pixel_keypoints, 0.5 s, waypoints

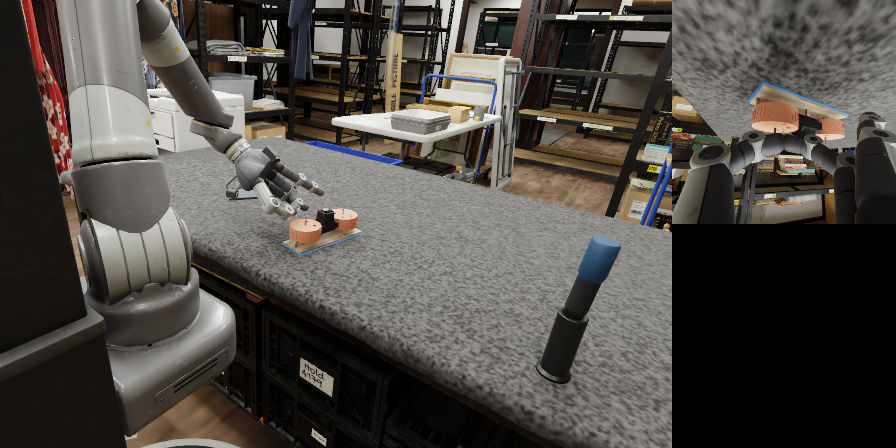R -93 -27 944, 68 73 8, 28 -36 89, 0, tips 0 -11 157, 30 105 172, 0 8 160, -30 108 171. Base. Camera 427, 7 -92 -40

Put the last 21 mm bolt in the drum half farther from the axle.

R424427501458485501461481501t500506496i500503498m500490494r500500500
